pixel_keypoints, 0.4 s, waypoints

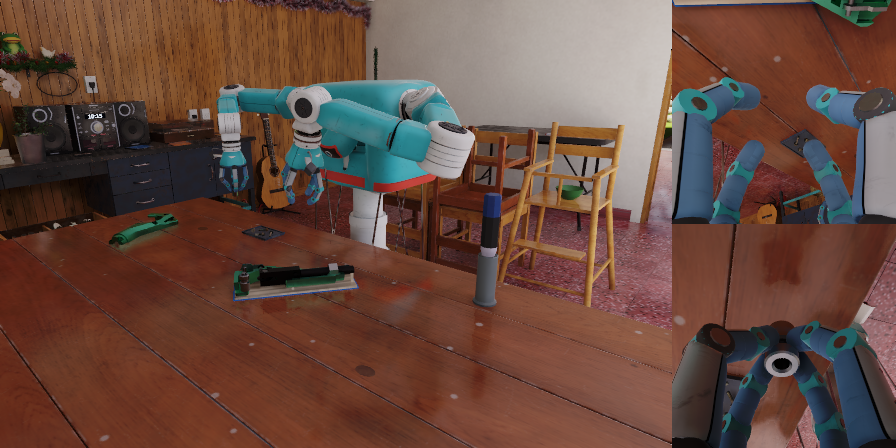R -341 -123 1566, 3 95 30, 96 -11 27, 13, tips 0 -14 122, 12 0 123, 0 13 123, -14 0 123. L -83 -68 1074, -15 85 51, -57 34 -75, 45, tips 0 29 124, 30 0 123, 0 -30 123, -29 0 123. Base. Camera 1216, -2 -95 -30

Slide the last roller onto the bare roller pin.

R394394484394447485400447484t500507496i491499496m499489495r511499495 L482383491465463487482449494t500499500i500500500m500500500r500500500 B500496551
